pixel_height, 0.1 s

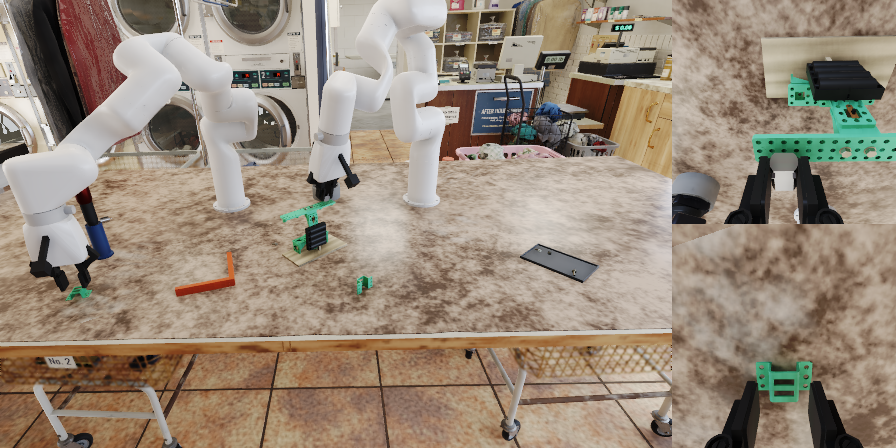R -615 476 713, 0 100 0, -97 0 -24, 36. L -41 368 939, -17 96 21, -78 0 -63, 19. Camera 525, -1 45 89, 100 3 0

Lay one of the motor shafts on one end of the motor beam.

L324189157500500500481
